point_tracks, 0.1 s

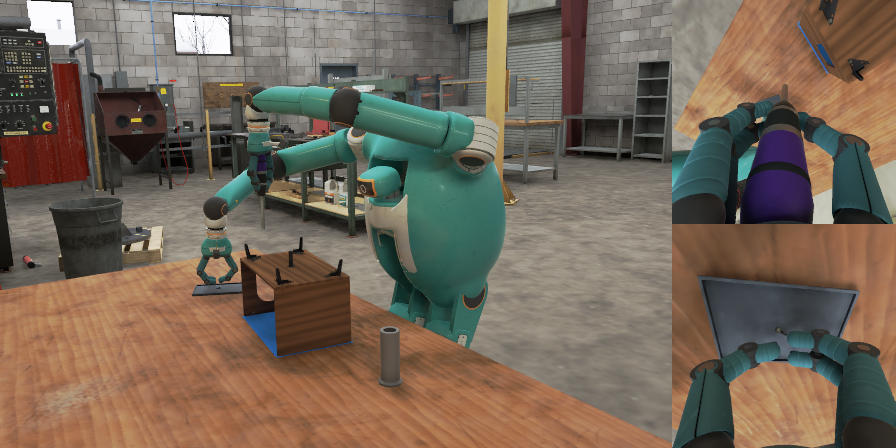R -362 180 1854, -3 96 27, -97 3 -23, 7, tips 0 -12 129, 12 11 130, -12 11 130. L -211 -108 1689, -1 97 24, -32 23 -92, 21, tips 0 19 144, 12 -19 146, -12 -17 146. Base. Camera 1319, -3 -98 -20
0: (215.5, 244.5, 1.822)
1: (220.7, 281.8, 1.857)
2: (211.9, 282.2, 1.851)
3: (0.000, -0.012, 0.129)
4: (0.012, 0.011, 0.130)
5: (-0.012, 0.011, 0.130)
10: (258.1, 140.6, 1.660)
11: (256.0, 185.2, 1.670)
12: (262.3, 182.8, 1.707)
13: (0.000, 0.019, 0.144)
14: (0.012, -0.019, 0.146)
15: (-0.012, -0.017, 0.146)
base: (0.000, 0.000, 0.000)

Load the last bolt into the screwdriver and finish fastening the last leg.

0: (215.6, 247.2, 1.823)
1: (220.9, 284.4, 1.858)
2: (212.0, 284.9, 1.851)
4: (0.012, 0.012, 0.131)
5: (-0.012, 0.011, 0.131)
10: (258.1, 140.3, 1.659)
11: (257.2, 184.4, 1.677)
12: (261.2, 182.8, 1.700)
13: (0.000, -0.009, 0.130)
14: (0.012, 0.006, 0.135)
15: (-0.012, 0.004, 0.136)
